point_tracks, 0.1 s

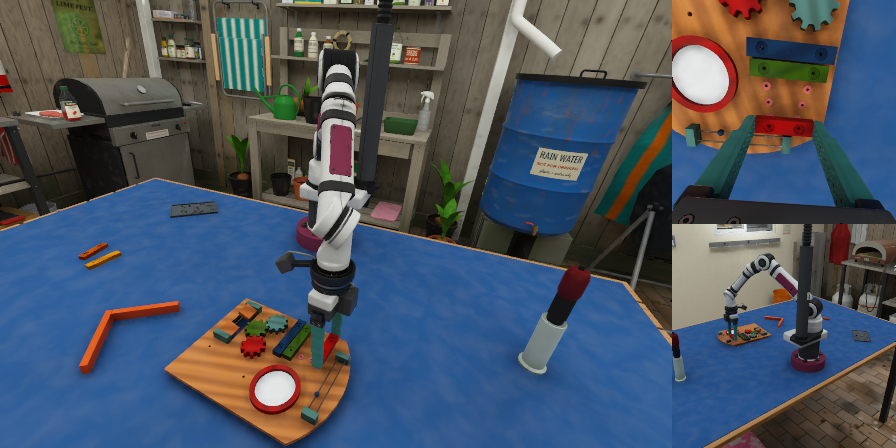R -15 214 546, -6 89 46, 44 -39 81, 62. Camera 485, 7 -89 -46
0: (330.1, 290.9, 0.491)
1: (315.0, 361.8, 0.512)
2: (336.3, 329.1, 0.579)

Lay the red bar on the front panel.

0: (329.9, 292.7, 0.493)
1: (316.8, 360.4, 0.519)
2: (334.7, 332.8, 0.575)
